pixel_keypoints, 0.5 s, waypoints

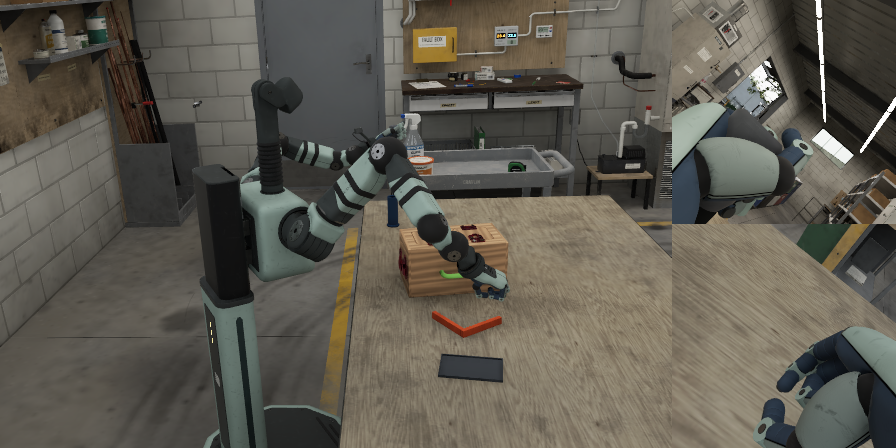R 374 181 1631, 7 80 60, 100 -2 -8, 2, tips 15 29 90, 15 51 92, 5 37 62, -8 34 56. L 244 -326 2316, 78 -15 -61, -46 51 -72, 0, tips 33 -54 86, 17 -30 63, 4 -28 60, -8 -27 55. Base. Camera 892, -5 -94 -34

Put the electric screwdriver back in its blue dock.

R656554500649610500655610500t500500500m500500500r500500500 L536378536564368541566365542t496490494i501494479m501490485r500490487 B500500500
